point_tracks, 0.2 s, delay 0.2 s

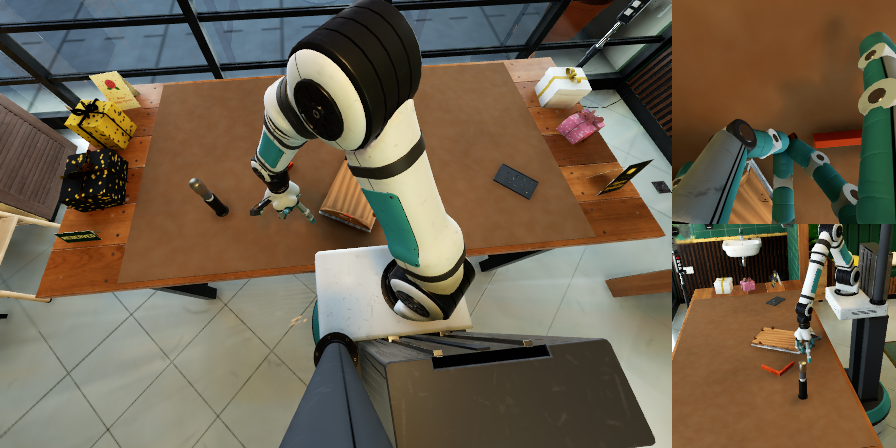R -161 -51 832, 0 38 92, 16 -91 38, 2, tips 0 -7 142, 94 -30 143, 7 7 144, -7 8 144, -89 -29 145. Base. Camera 836, 0 -38 -92
0: (280.0, 189.9, 0.721)
1: (286.5, 210.7, 0.828)
2: (288.0, 205.0, 0.836)
3: (0.000, -0.007, 0.142)
4: (0.094, -0.030, 0.143)
5: (0.007, 0.007, 0.144)
6: (-0.007, 0.008, 0.144)
7: (-0.089, -0.029, 0.145)
base: (0.000, 0.000, 0.000)

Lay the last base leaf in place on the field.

0: (295.6, 185.1, 0.724)
1: (298.9, 205.7, 0.832)
2: (303.0, 201.7, 0.838)
3: (0.000, -0.006, 0.142)
4: (0.094, -0.030, 0.144)
5: (0.005, 0.006, 0.143)
6: (-0.005, 0.007, 0.143)
